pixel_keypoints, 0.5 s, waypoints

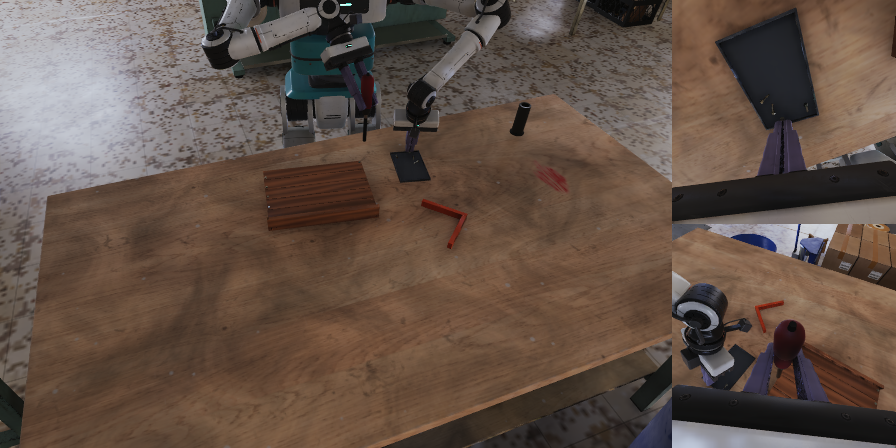R 85 -324 1279, 40 91 9, -82 40 -40, 29. L 237 -247 1531, 2 41 91, -100 -4 4, 2. Base. Camera 1693, 0 -71 -70

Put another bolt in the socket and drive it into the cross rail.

R513256500533317496527320505 L574344508568389498572388498 B500500500
